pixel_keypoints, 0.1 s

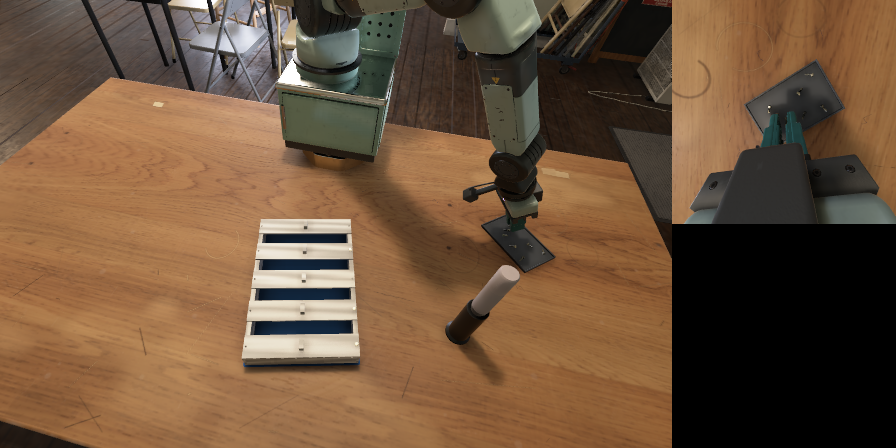R 413 -3 776, 39 54 75, 8 79 -61, 11. Camera 651, 4 -61 -79

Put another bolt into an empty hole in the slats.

R676450504674489502680504502
